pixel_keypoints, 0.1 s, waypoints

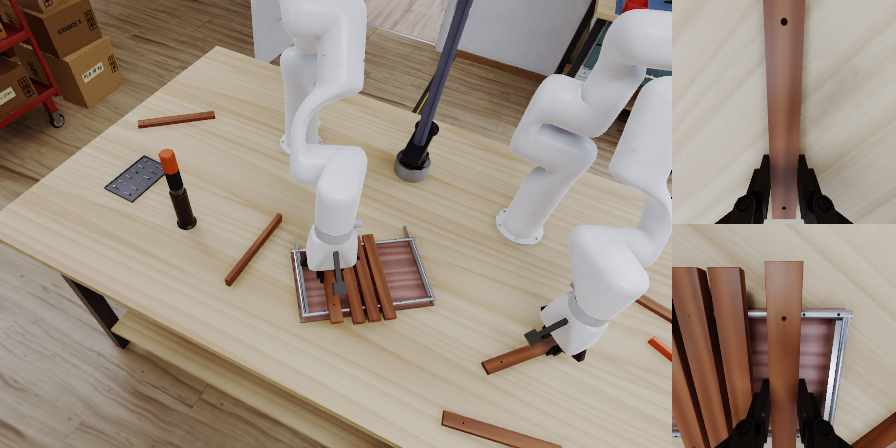R -16 104 963, -7 62 78, -98 9 -17, 26. L 466 254 944, -7 62 78, -34 -75 56, 25. Camera 887, 8 -62 -78

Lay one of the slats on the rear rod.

R496525510497572507488574511 L742636499711667492717680506
